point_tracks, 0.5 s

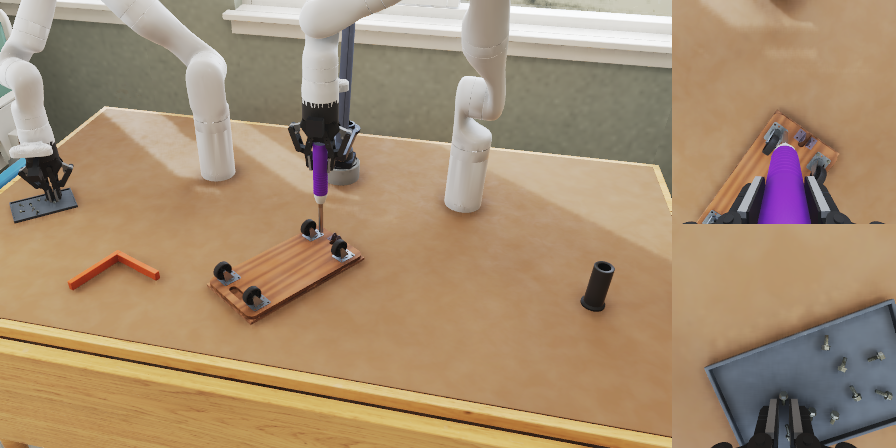R -712 -80 1569, -1 82 58, -99 9 -14, 8. L -34 -136 1336, -2 82 58, 98 14 -17, 36. Camera 868, 0 -82 -57
0: (39.2, 148.9, 1.500)
1: (57.8, 190.7, 1.570)
2: (46.1, 191.6, 1.567)
10: (319.4, 107.8, 1.267)
11: (332.2, 161.1, 1.331)
12: (306.6, 158.0, 1.340)

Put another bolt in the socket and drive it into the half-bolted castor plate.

0: (39.4, 149.2, 1.500)
1: (56.2, 191.1, 1.571)
2: (47.9, 191.8, 1.568)
10: (319.8, 105.9, 1.264)
11: (330.5, 159.2, 1.329)
12: (309.2, 156.6, 1.337)
